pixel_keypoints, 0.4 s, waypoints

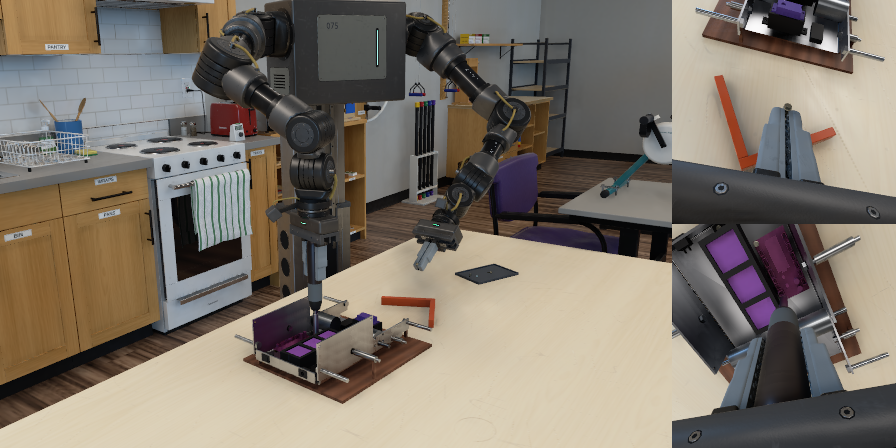R -43 97 1307, 2 97 26, -59 -20 78, 30. L 203 98 1543, -51 75 -44, -77 -16 62, 2. Base. Camera 602, -2 -97 -26

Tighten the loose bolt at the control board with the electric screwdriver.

R477488501481574510475570492 L604504500580559498585560501 B500500500
